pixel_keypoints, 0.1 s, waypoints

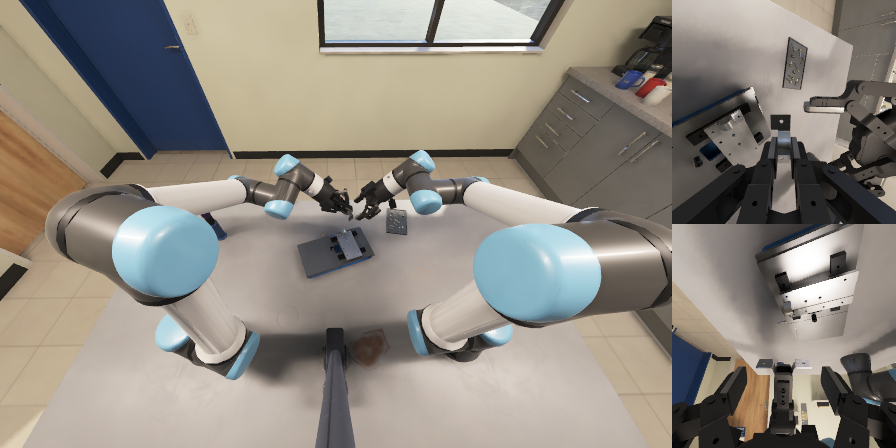R 85 -59 850, -65 47 60, 1 80 -61, 79. L 38 -58 853, 70 44 56, 71 -44 -55, 13. Camera 1616, 0 -60 -80

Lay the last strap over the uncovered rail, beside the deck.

R574432446556453477560483476 L489456494512481505508483497
